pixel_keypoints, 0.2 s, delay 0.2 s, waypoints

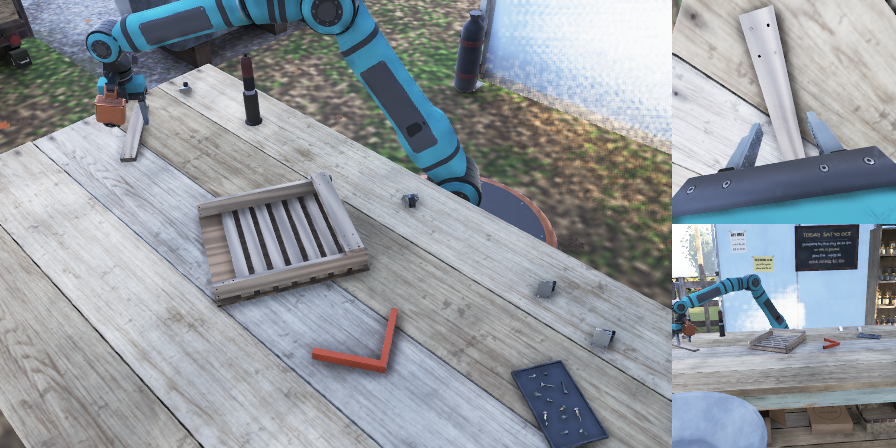R -541 -275 1559, 2 73 68, 99 -8 6, 62. Base. Camera 889, -1 -73 -68

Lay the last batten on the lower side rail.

R286290504282351504313348504 B500500500
